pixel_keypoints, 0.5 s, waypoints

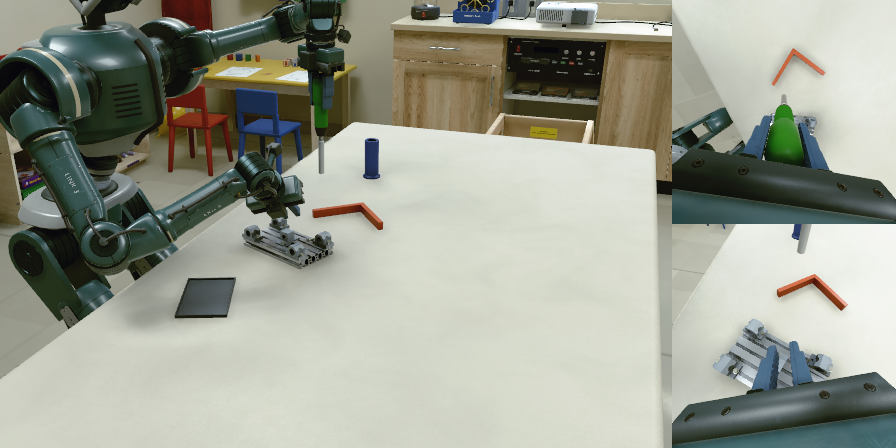R -99 -27 1564, 27 34 90, 96 -21 -21, 17. L -34 -272 1619, 0 92 39, 62 31 -72, 36. Base. Camera 682, -1 -92 -39

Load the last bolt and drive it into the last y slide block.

R446434504448485497465474504 L484233502491317504478312500
